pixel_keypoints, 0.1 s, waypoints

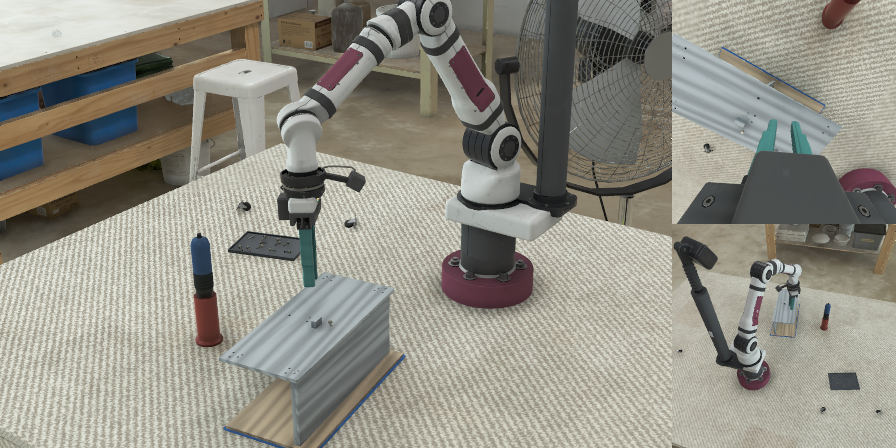R -41 81 1578, 6 94 34, 11 -34 93, 20. Camera 887, -3 -91 -41

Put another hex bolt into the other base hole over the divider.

R443451551452561544461550541
